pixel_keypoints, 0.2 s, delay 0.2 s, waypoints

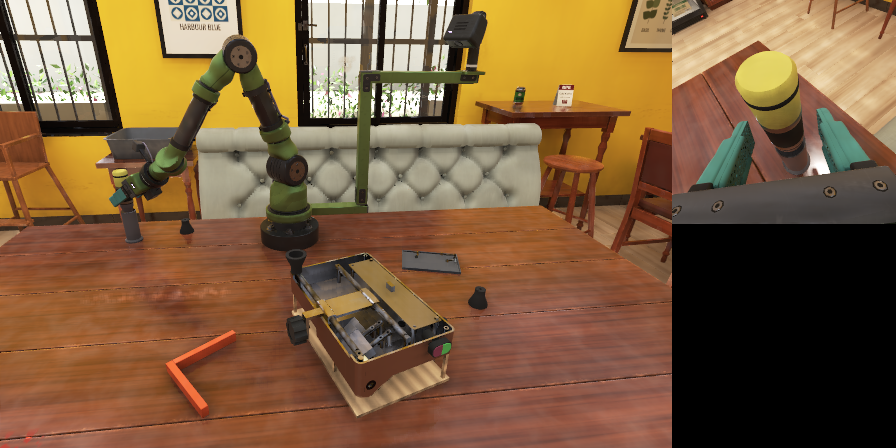R -579 -77 1112, -78 36 51, 38 -38 84, 66. Camera 535, 1 -91 -42

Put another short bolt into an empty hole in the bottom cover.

R325415466293448483307440454
